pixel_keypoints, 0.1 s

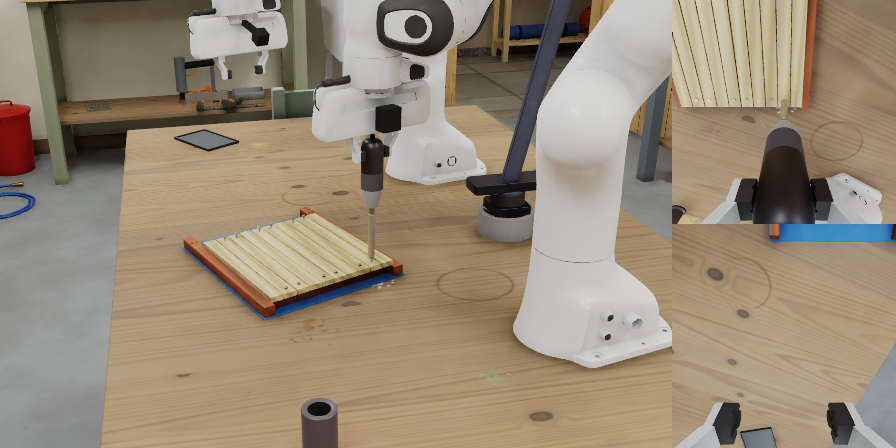R -186 -309 1637, 10 96 28, -84 23 -50, 60. L 57 -113 1274, 1 92 40, 84 -22 50, 36. Camera 625, -2 -92 -40

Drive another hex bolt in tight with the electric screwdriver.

R399179500 L536280501540391494529395508
